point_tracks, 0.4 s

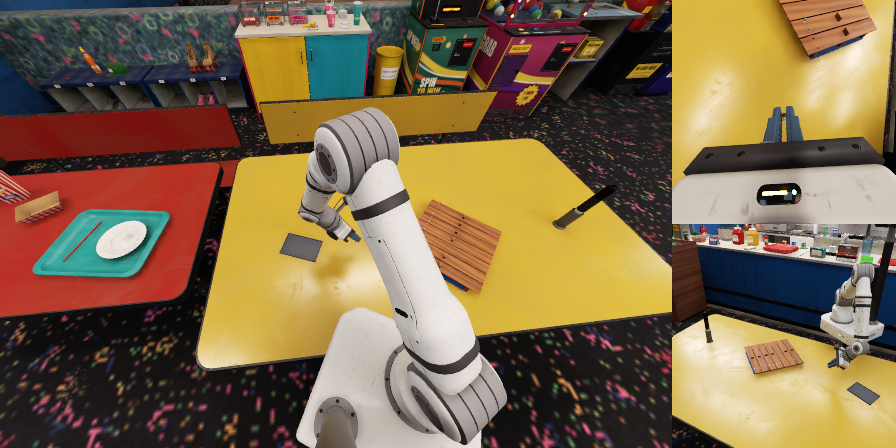R 73 49 810, 65 43 63, 44 47 -76, 6. Base. Head 22 55. Camera 785, 0 -57 -82
0: (333.7, 222.3, 0.734)
1: (353.4, 234.6, 0.820)
2: (357.1, 238.3, 0.800)
base: (0.000, 0.000, 0.000)
head: (0.391, 0.959)

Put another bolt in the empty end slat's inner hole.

0: (352.3, 226.8, 0.746)
1: (376.5, 235.0, 0.815)
2: (378.7, 238.6, 0.800)
head: (0.390, 0.958)
